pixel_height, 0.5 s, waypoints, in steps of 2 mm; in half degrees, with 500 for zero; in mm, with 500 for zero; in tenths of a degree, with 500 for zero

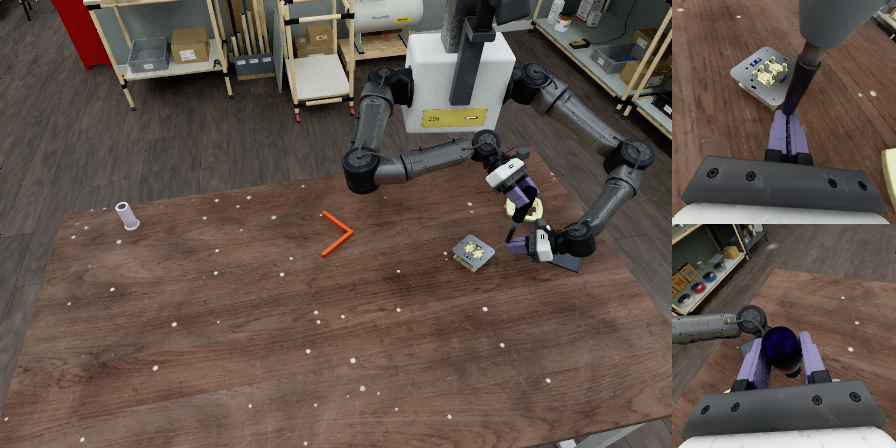R 477 806 792, 59 43 -69, -76 0 -65, 37. L 496 1005 785, -84 47 26, 29 0 96, 2. Base. Camera 1824, -2 75 66, 100 2 0

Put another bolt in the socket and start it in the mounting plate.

R525196509500500499490 L512247410500538500498 B500500500
